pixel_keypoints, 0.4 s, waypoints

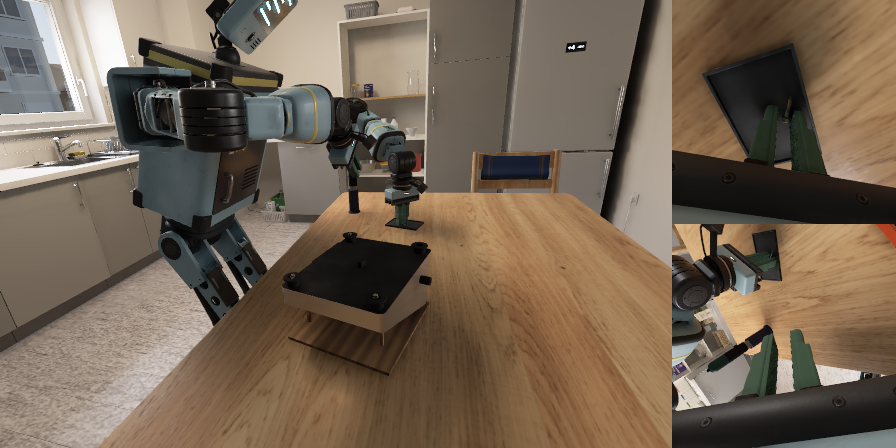R 55 -150 934, 33 49 81, -28 87 -41, 14. L 230 -8 1173, 7 94 33, -90 20 -39, 14. Base. Camera 419, -7 -94 -34

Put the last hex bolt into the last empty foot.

L565444500563495502568494498 B500500500
